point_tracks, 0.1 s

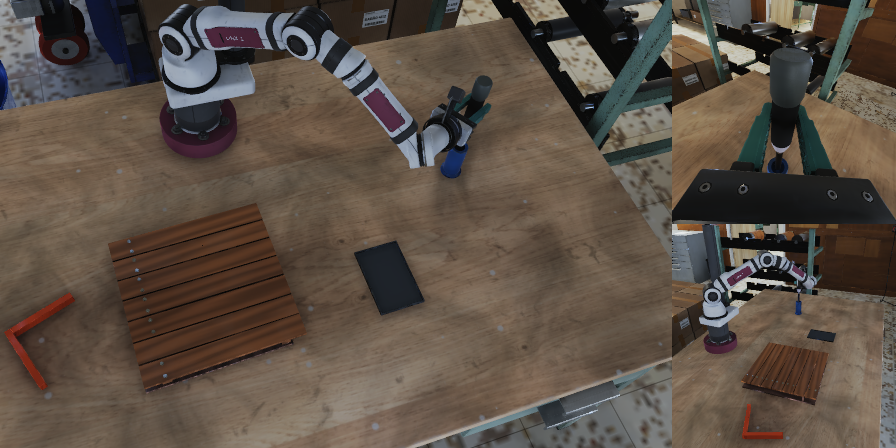R 287 -244 1350, 56 -46 69, 79 56 -27, 29. Camera 1210, 8 -52 -85
0: (450.1, 124.4, 1.268)
1: (466.2, 97.0, 1.357)
2: (486.6, 109.3, 1.344)

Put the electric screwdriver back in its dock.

0: (446.7, 133.9, 1.293)
1: (468.5, 110.1, 1.378)
2: (476.7, 115.1, 1.372)
